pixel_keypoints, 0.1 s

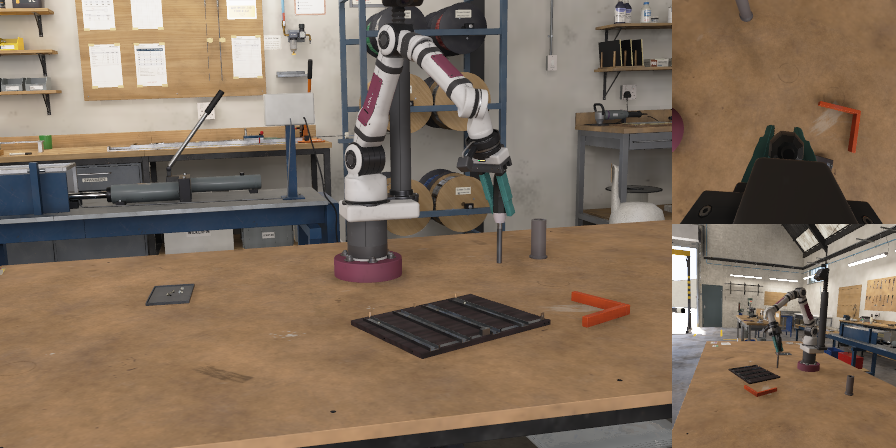R 351 -32 1501, 34 84 42, 67 10 -74, 27. Camera 447, -3 -98 -18

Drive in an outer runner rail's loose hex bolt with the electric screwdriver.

R636411487648486480655488492
